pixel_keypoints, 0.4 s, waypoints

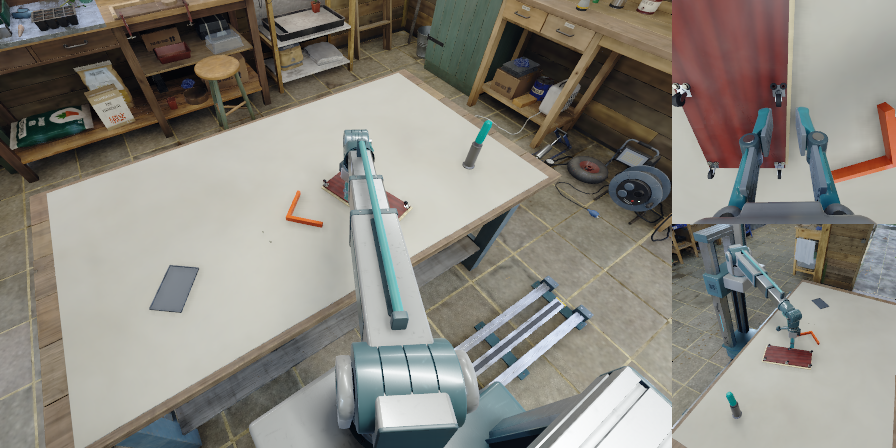R 53 -105 1137, -2 60 80, -63 61 -47, 25. Base. Camera 902, 0 -61 -79

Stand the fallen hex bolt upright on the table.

R503433483490459480485468479
